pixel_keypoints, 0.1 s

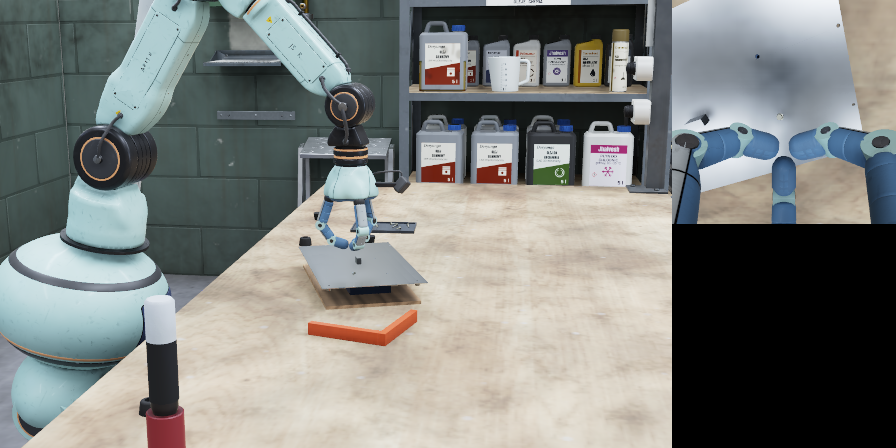R 27 43 1669, 1 98 20, -64 16 -75, 10, tips 0 -13 133, 11 7 132, -11 6 133. Base. Camera 1244, -1 -98 -21

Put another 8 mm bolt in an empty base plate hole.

R514431500521530501508535498t500500500i500500500m500500500 B500500500
